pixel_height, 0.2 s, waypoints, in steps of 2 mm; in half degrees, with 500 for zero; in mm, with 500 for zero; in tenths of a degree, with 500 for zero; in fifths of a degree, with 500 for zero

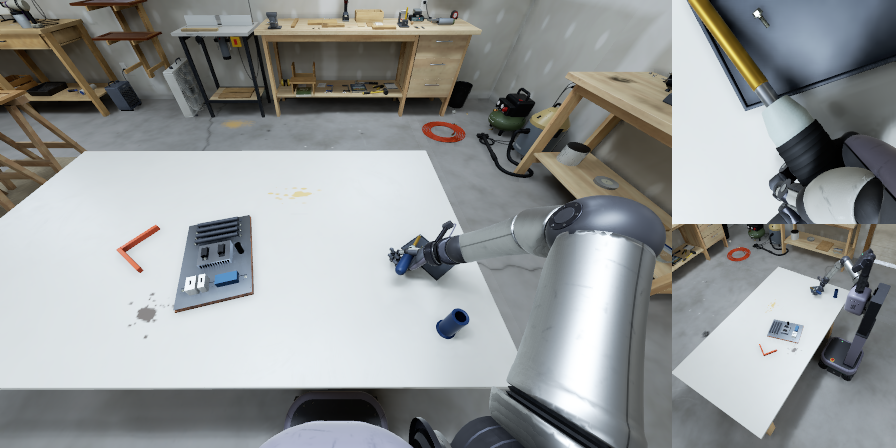R 177 595 402, -81 19 55, 8 97 -22, 0, tips 14 55 98, 17 60 105, 4 32 102, -10 44 100. Base. Head 0 50. Camera 1407, 0 76 65, 100 0 0

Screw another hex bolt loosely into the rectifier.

R392249407502501504500t502512492i500494498m501495497r500501501 B500500500
